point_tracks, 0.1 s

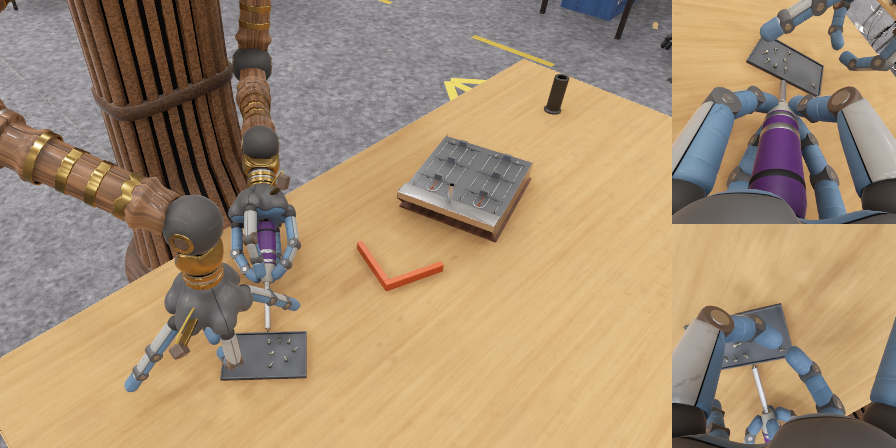R -196 209 972, -1 73 68, -55 -57 61, 13, tips 0 -16 163, 146 0 158, 0 16 162, -146 0 158. L -136 94 1108, 8 92 -38, -29 -34 -89, 20, tips 0 20 177, 23 0 177, 1 -19 177, -17 0 178. Base. Camera 1630, 0 -74 -68
0: (208.5, 301.2, 0.890)
1: (222.5, 353.9, 0.962)
2: (214.1, 340.3, 0.982)
3: (0.000, -0.016, 0.163)
4: (0.146, 0.000, 0.158)
5: (0.000, 0.016, 0.162)
6: (-0.146, 0.000, 0.158)
10: (261.9, 214.7, 1.153)
11: (259.7, 269.2, 1.090)
12: (268.1, 274.7, 1.125)
13: (0.000, 0.020, 0.177)
14: (0.023, 0.000, 0.177)
15: (0.001, -0.019, 0.177)
16: (-0.017, 0.000, 0.178)
base: (0.000, 0.000, 0.000)

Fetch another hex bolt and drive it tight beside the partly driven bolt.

0: (208.8, 301.2, 0.890)
1: (222.8, 353.9, 0.962)
2: (214.5, 340.4, 0.982)
10: (261.8, 214.1, 1.154)
11: (260.9, 269.6, 1.098)
12: (266.5, 273.0, 1.120)
13: (0.003, 0.003, 0.166)
14: (-0.011, 0.002, 0.154)
15: (0.005, 0.005, 0.162)
16: (0.001, -0.001, 0.167)
